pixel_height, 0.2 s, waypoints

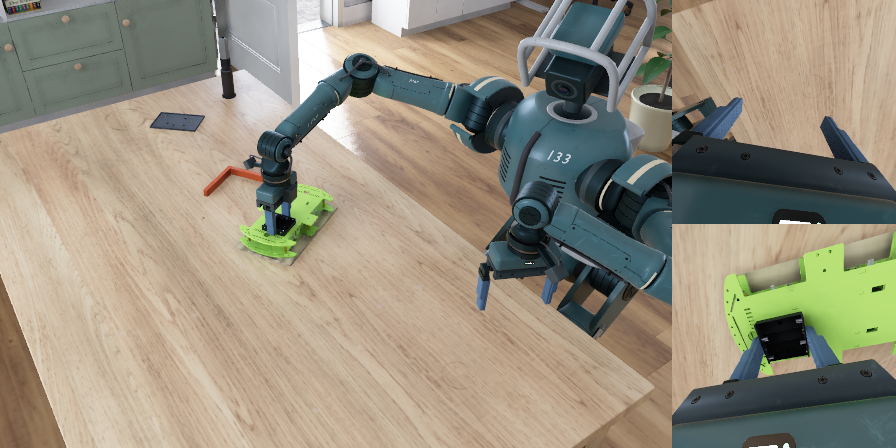R -138 955 1239, -1 100 -1, 44 1 90, 58. L 317 823 842, 0 100 0, -99 0 -13, 110. Base. Camera 1017, 0 61 79, 100 0 0

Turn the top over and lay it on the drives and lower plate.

R278222060500500500490 L513298193 B500500500
